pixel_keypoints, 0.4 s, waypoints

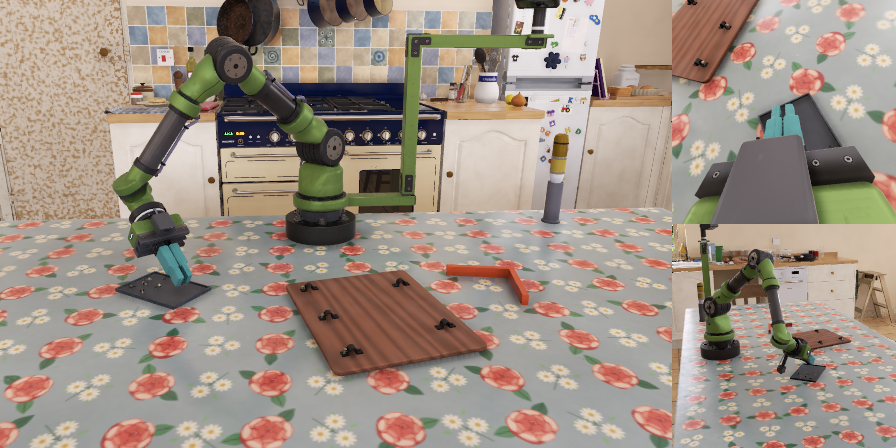R -281 94 994, 54 76 -36, -72 21 -66, 6. Camera 433, 1 -95 -31

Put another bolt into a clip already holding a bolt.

R324473464359551472349555475
